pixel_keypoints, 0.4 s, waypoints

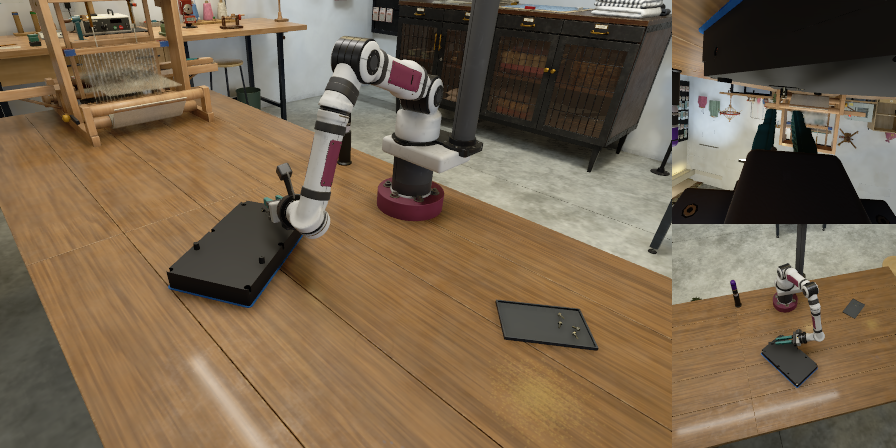R -143 -53 979, -40 -18 90, -91 21 -36, 16. Camera 538, 1 -86 -52

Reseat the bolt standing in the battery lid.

R453479503444465503429469503
